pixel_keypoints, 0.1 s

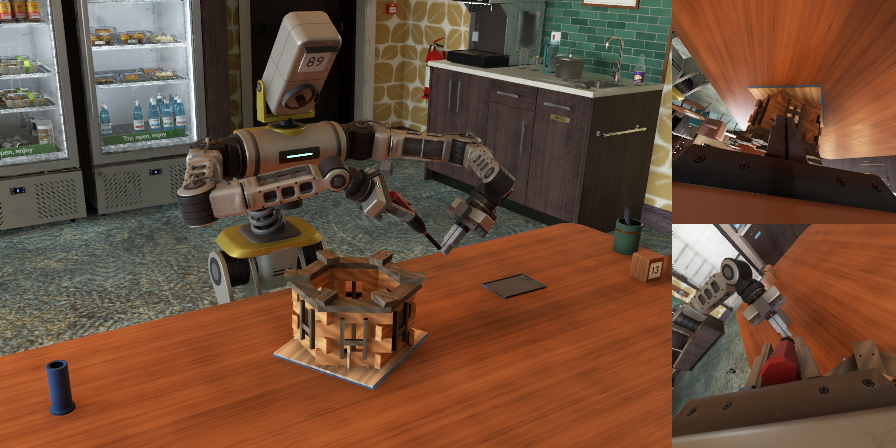R 160 -32 1633, 79 36 51, 14 69 -71, 30. L 265 59 1749, -62 78 2, 49 41 -77, 2. Base. Camera 827, 1 -94 -34

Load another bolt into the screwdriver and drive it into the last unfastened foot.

R529447500568472494569481506 L638476500609536501606532498 B500500500
